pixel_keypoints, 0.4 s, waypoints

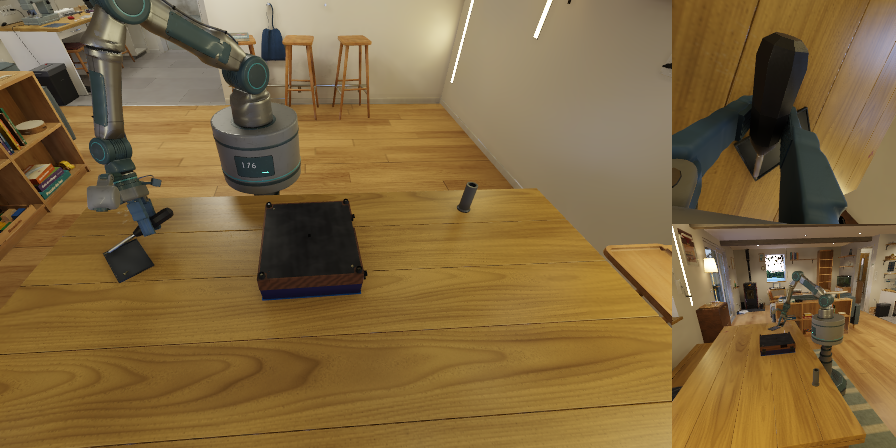R -564 21 928, 27 93 26, 16 22 -96, 31. Base. Camera 1467, 2 -75 -67

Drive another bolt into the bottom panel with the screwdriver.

R293460468315508488314513524 B500500500
